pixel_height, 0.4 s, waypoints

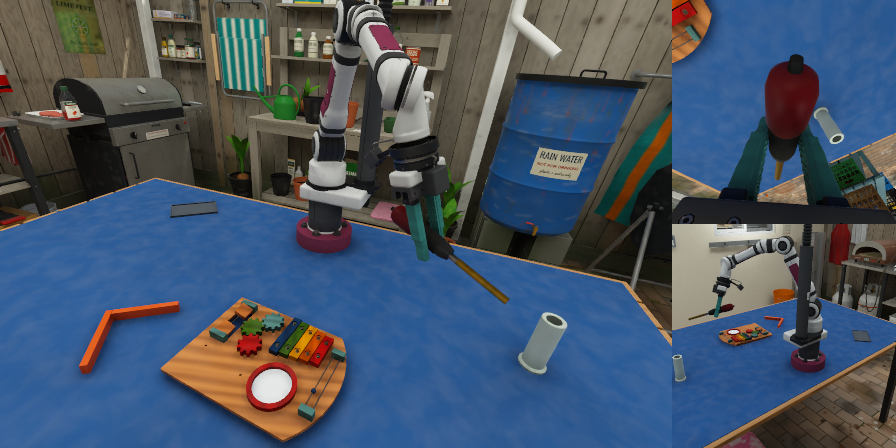R 171 250 427, 32 94 -9, 77 -21 60, 29. Camera 485, 3 46 89, 100 -7 0

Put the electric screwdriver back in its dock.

R457244245475449527490
